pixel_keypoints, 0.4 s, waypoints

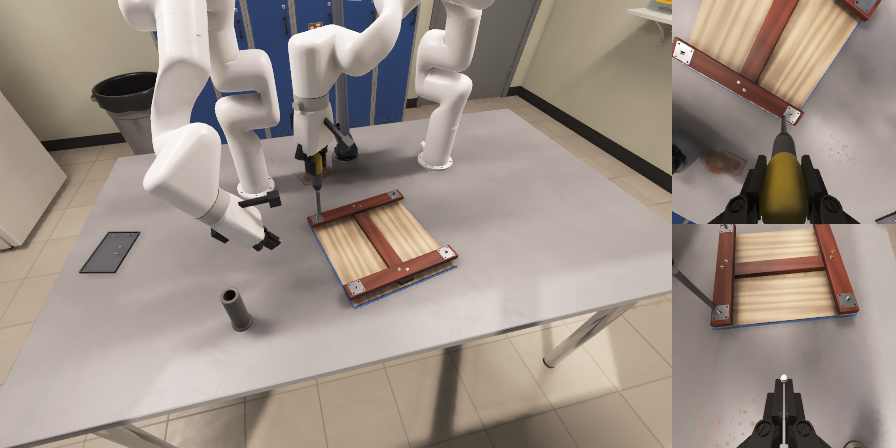R -157 37 718, 54 46 71, 30 68 -67, 2. L -52 -158 782, 1 70 71, -58 58 -57, 34. Camera 658, -2 -71 -71

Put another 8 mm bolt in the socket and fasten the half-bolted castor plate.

R406485497446517492447523499 L477343506477412518482407493
